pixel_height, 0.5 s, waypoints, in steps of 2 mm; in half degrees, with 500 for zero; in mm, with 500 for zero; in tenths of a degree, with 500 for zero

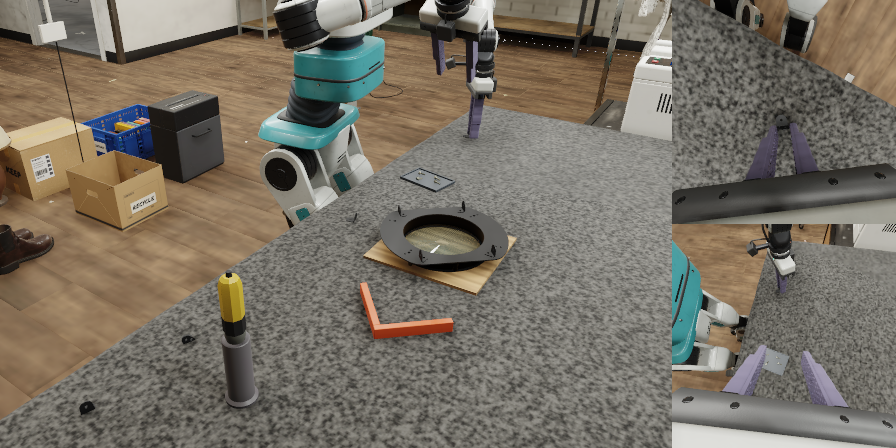R 263 354 1307, 20 87 46, 84 9 -53, 60. L 394 615 1622, -1 100 1, 0 -1 100, 21. Base. Camera 1400, 0 49 87, 100 0 0

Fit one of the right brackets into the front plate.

R455071521502502498500 L473114424490482516499 B500500500
